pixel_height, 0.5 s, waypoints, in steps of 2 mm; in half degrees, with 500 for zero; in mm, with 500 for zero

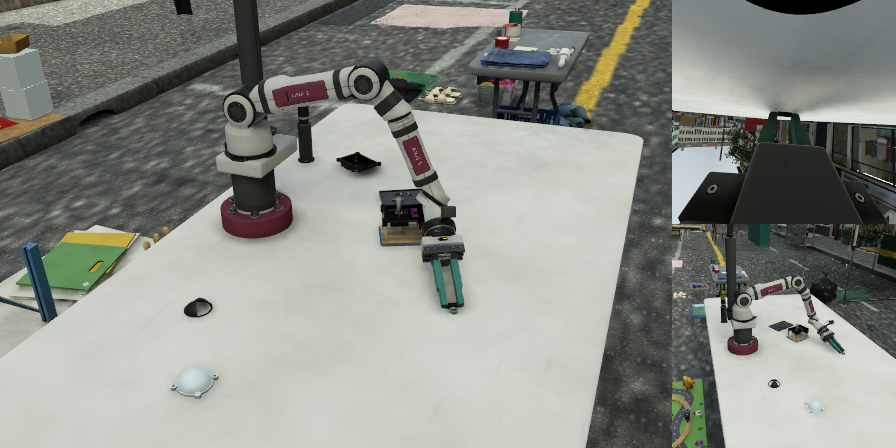R 194 762 1094, 5 47 -88, 100 0 6, 19. Camera 1535, -2 47 88, 100 4 0

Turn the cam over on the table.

R451291394513505501498
